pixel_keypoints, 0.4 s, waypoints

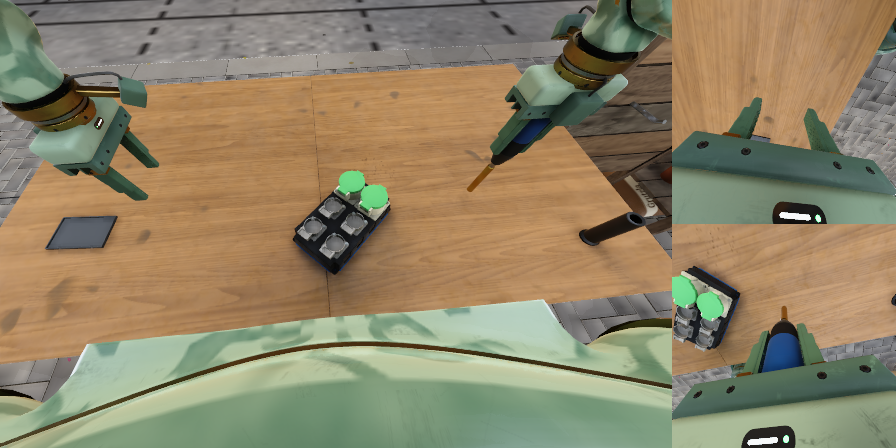R 305 -138 391, -1 43 90, 100 -8 5, 36. L -331 -80 384, 0 45 89, 9 89 -45, 60. Base. Camera 562, 0 -45 -89

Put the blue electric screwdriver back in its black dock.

R869294469758398479783395477 L234337499 B500500500
